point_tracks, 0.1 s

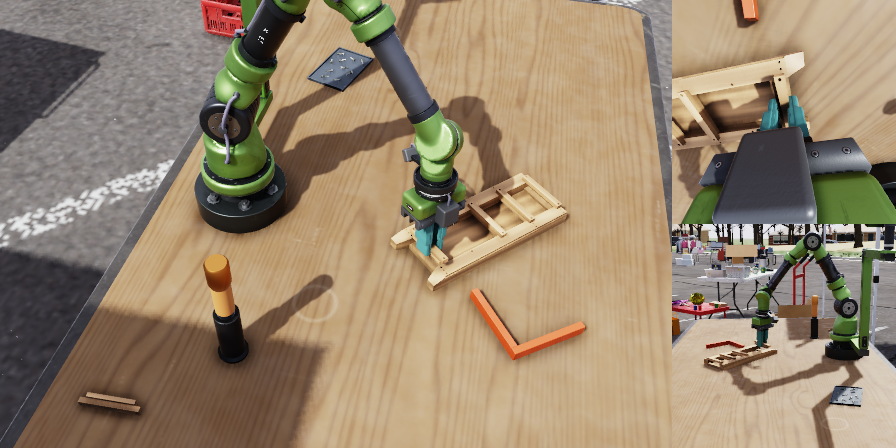R 161 33 1110, 4 72 69, -85 39 -36, 15. Camera 888, 1 -67 -74
0: (433.6, 189.1, 1.027)
1: (436.9, 238.0, 1.116)
2: (420.6, 246.1, 1.104)

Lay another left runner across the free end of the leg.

0: (433.1, 190.6, 1.029)
1: (434.7, 240.2, 1.117)
2: (422.0, 246.6, 1.107)
